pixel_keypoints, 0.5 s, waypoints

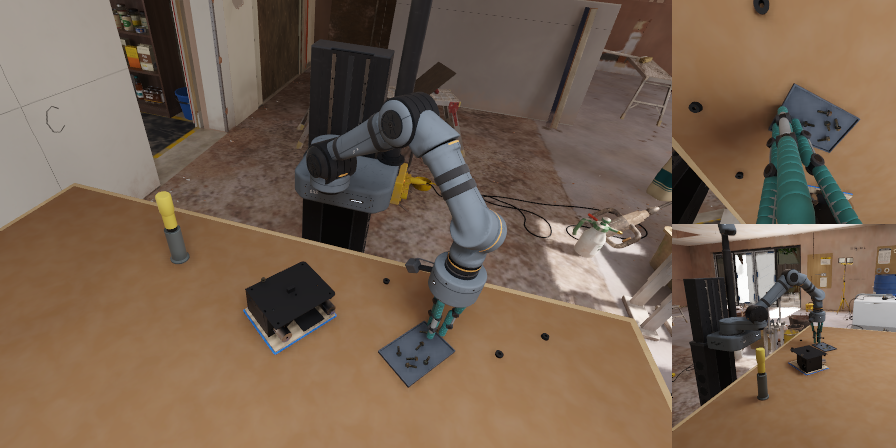R 226 238 807, -8 78 63, 28 62 -74, 20. Base. Camera 704, 8 -77 -63

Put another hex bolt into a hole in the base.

R610607510 B500500500
